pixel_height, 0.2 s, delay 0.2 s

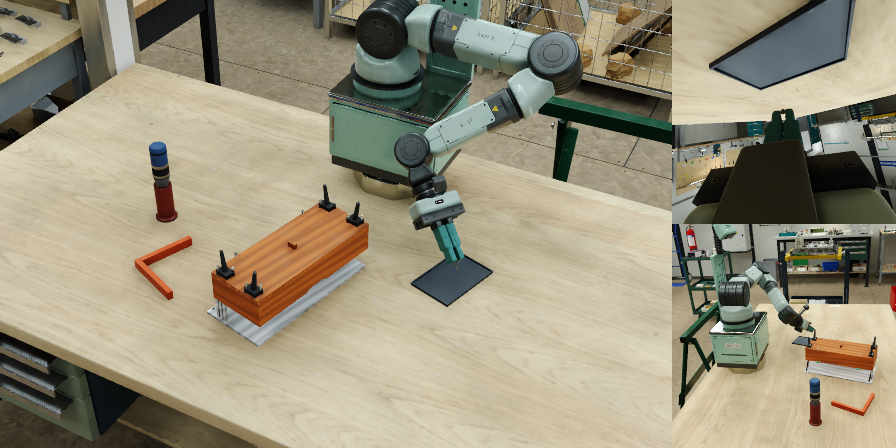R 235 1161 1422, 34 63 -69, 90 -1 44, 6. Camera 1239, 0 61 80, 100 0 0

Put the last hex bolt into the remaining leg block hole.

R459241129532503515494
